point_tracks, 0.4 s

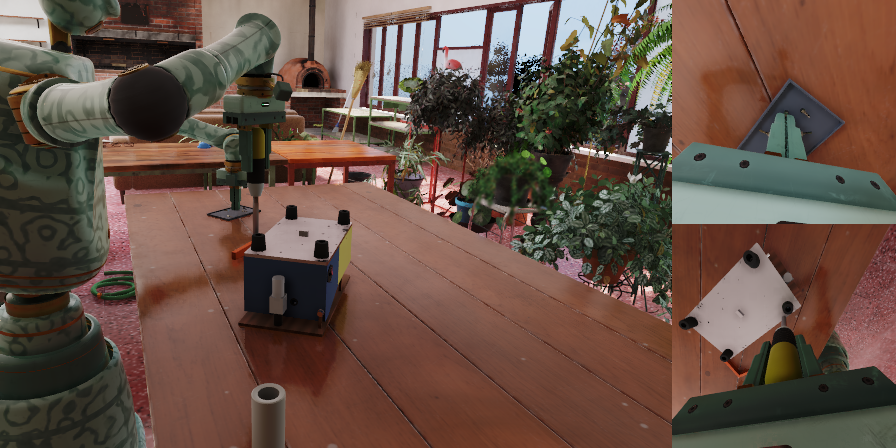R -146 -110 923, -4 96 29, -59 21 -78, 33. L -330 -58 1672, -4 96 28, 98 9 -16, 2. Base. Camera 459, 4 -96 -29
0: (254.3, 94.6, 0.888)
1: (264.7, 160.8, 0.943)
2: (244.1, 164.3, 0.902)
10: (234.1, 169.3, 1.638)
11: (237.9, 205.5, 1.670)
12: (231.6, 205.0, 1.674)
base: (0.000, 0.000, 0.000)

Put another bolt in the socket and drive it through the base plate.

0: (254.1, 98.2, 0.889)
1: (262.7, 164.5, 0.941)
2: (246.1, 167.4, 0.908)
10: (234.1, 169.3, 1.638)
11: (237.6, 205.5, 1.670)
12: (231.8, 205.0, 1.673)
